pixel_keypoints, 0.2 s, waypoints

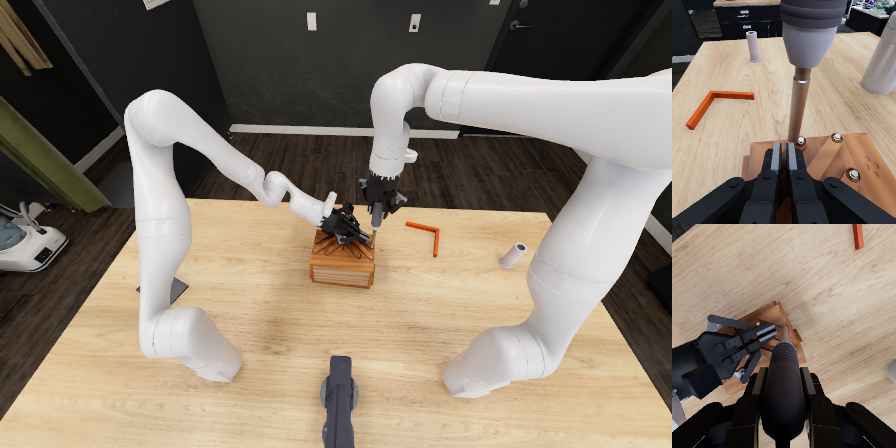R 113 -39 687, 1 62 79, 83 43 -35, 29. L 82 39 822, 86 45 23, -23 75 -62, 4. Camera 1581, 0 -64 -77

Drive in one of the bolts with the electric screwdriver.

R546428507534475501546484506 L492491500524523496525511503
